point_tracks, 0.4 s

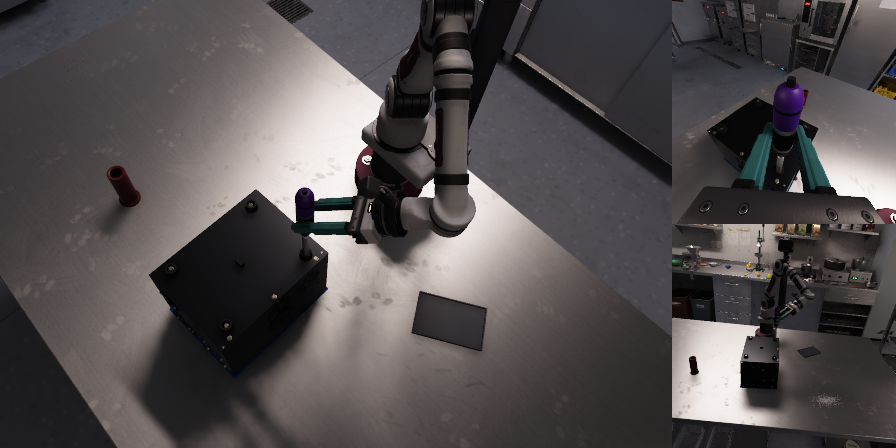R -53 -11 864, -88 2 47, 23 -85 47, 30. Camera 1078, 4 -48 -88
0: (369.7, 214.0, 0.808)
1: (298.1, 229.2, 0.852)
2: (306.1, 203.3, 0.876)

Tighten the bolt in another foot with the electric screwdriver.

0: (351.2, 193.3, 0.790)
1: (282.2, 201.2, 0.843)
2: (285.9, 190.9, 0.852)
